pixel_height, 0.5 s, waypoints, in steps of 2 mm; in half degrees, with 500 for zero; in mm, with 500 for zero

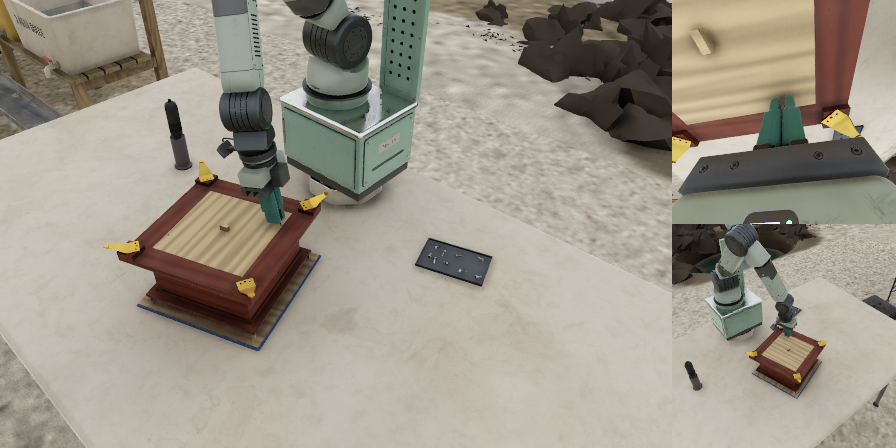R -119 661 816, 15 99 -6, 40 0 92, 6. Camera 1583, 0 64 77, 100 0 0

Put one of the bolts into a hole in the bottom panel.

R274217458500500500494
